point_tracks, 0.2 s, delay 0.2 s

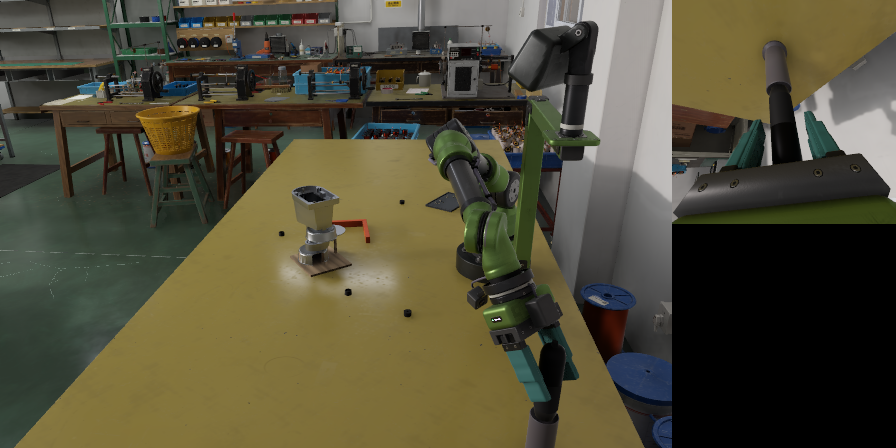R 292 212 724, 38 92 -11, 80 -27 54, 56. Camera 648, -4 -92 -39
0: (514.2, 297.3, 0.737)
1: (534.4, 392.5, 0.704)
2: (567.1, 368.6, 0.744)

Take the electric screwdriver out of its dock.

0: (516.3, 302.0, 0.736)
1: (536.6, 397.6, 0.703)
2: (569.2, 373.4, 0.743)
